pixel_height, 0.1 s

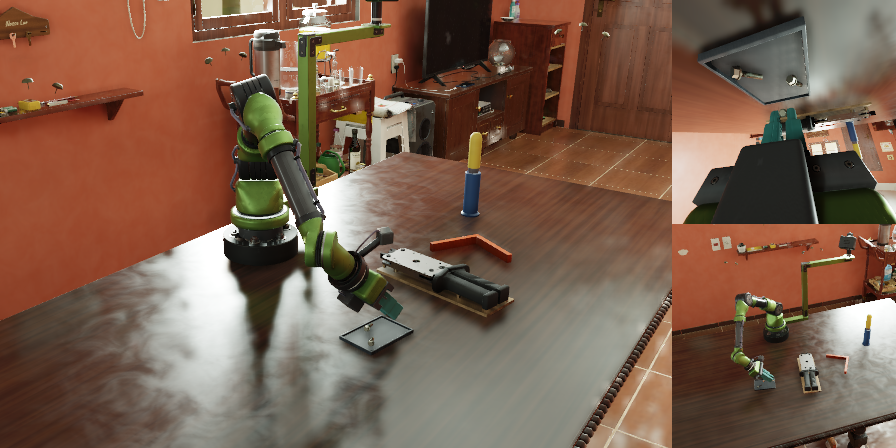R 104 613 1171, 57 71 42, -61 1 79, 11. Camera 658, 0 36 93, 100 -1 0

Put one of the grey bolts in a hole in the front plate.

R395294061492489508489
